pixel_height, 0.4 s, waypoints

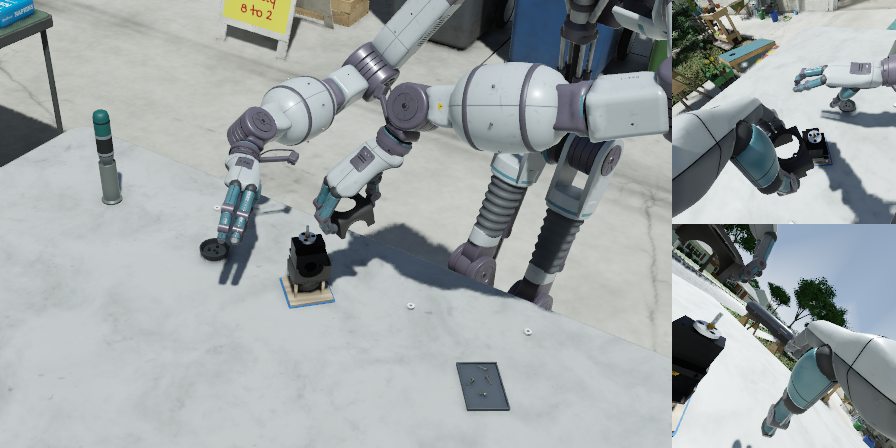R -148 974 1258, -16 78 -61, 0 -62 -79, 119, tips 21 -14 152, 30 130 154, 6 130 154. L 71 879 1224, 3 97 25, 82 -17 55, 71, tips 21 -12 153, 34 -103 154, 9 -104 154. Base. Camera 1112, 3 60 80, 100 -5 0

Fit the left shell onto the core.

R234234139500500500500t500500500i500500500m500500500 L313212204499534520485t501486499i499508500m499507499 B500500500
